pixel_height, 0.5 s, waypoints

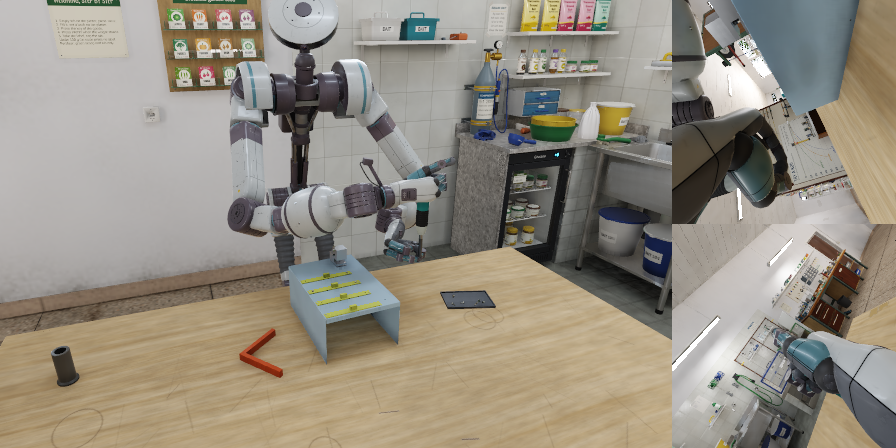R 287 351 1244, 61 -5 79, 79 -3 -61, 0, tips 85 117 98, 32 51 85, 7 51 84. L 238 574 1177, 69 12 -71, 70 16 70, 0, tips 24 -50 133, 28 -65 135, 9 -54 82. Base. Camera 752, 0 37 93, 100 1 0

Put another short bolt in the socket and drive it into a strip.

R437175402499500501500t499501500i500502493m500502493 L420261166t500499499i500501500m500500504 B500500500
